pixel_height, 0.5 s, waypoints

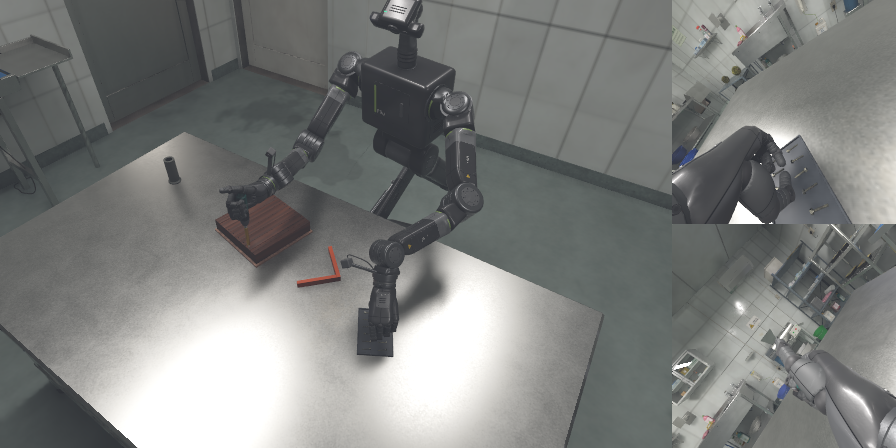R -254 819 925, 11 -4 -99, -99 -3 -11, 0, tips 65 95 79, 22 48 75, 5 44 74, -11 42 72, -29 45 74. L 108 1035 690, -1 100 -5, 9 5 99, 0, tips 17 -35 107, 18 -58 108, 6 -43 74, -10 -40 66, -21 -39 60. Base. Camera 1059, 0 68 73, 100 -1 0

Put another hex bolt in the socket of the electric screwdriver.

R241214235501500500500t499500500i500500497m500501497r500501497l500500499 L373332022500500500501t500500500i500500500m500500500r500500500l501500499 B500500500
